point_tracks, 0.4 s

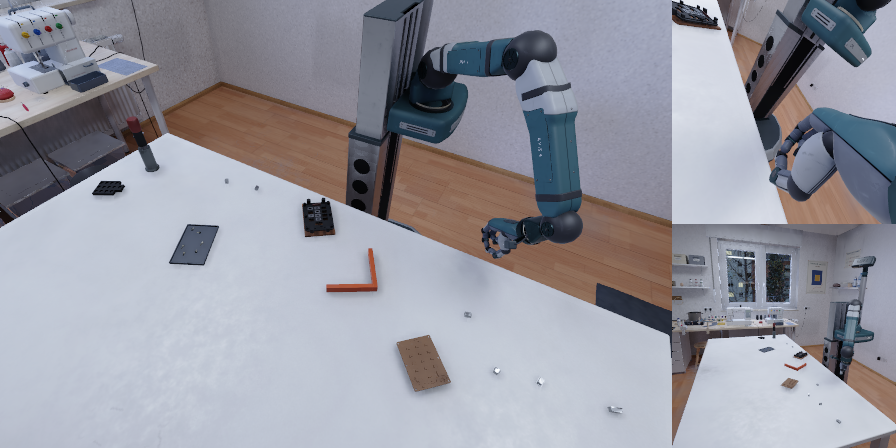R 412 71 968, -12 71 69, -18 -70 69, 0, tips 18 34 106, 19 56 108, 7 43 69. Base. Camera 780, 2 -70 -71
0: (507.3, 217.3, 0.884)
1: (488.8, 252.0, 0.961)
2: (485.3, 246.4, 0.975)
3: (0.018, 0.034, 0.106)
4: (0.019, 0.056, 0.108)
5: (0.007, 0.043, 0.069)
base: (0.000, 0.000, 0.000)

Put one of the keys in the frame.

0: (505.7, 217.0, 0.884)
1: (487.4, 251.8, 0.961)
2: (483.9, 246.2, 0.974)
3: (0.018, 0.036, 0.105)
4: (0.019, 0.054, 0.108)
base: (-0.057, 0.000, -0.009)
